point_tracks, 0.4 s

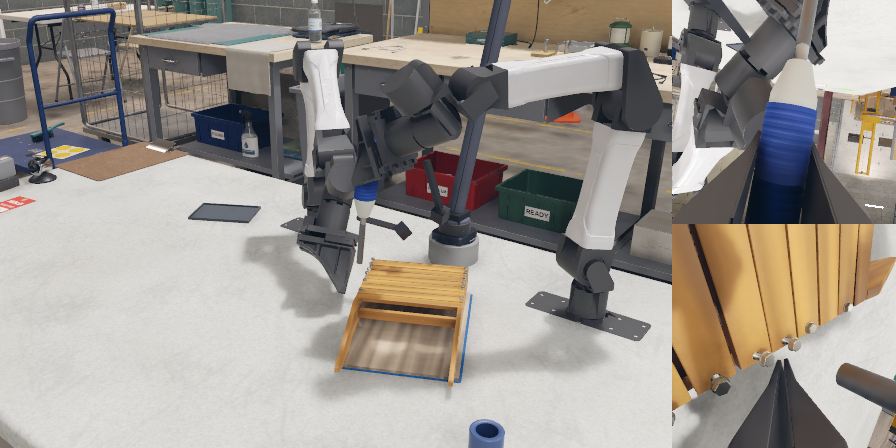R 12 109 1237, -21 94 -27, -12 -29 -95, 3. L 48 -73 1154, -65 17 74, -70 24 -67, 37. Camera 618, -2 -92 -38
0: (355.7, 221.0, 1.269)
1: (342.4, 287.0, 1.248)
2: (341.0, 284.3, 1.226)
10: (419.1, 161.1, 1.066)
11: (352.6, 181.9, 1.135)
12: (376.2, 174.8, 1.174)

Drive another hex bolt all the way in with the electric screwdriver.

0: (356.9, 219.5, 1.274)
1: (343.7, 285.2, 1.253)
2: (342.4, 282.5, 1.232)
10: (420.1, 161.6, 1.067)
11: (356.3, 182.4, 1.141)
12: (375.7, 176.1, 1.173)
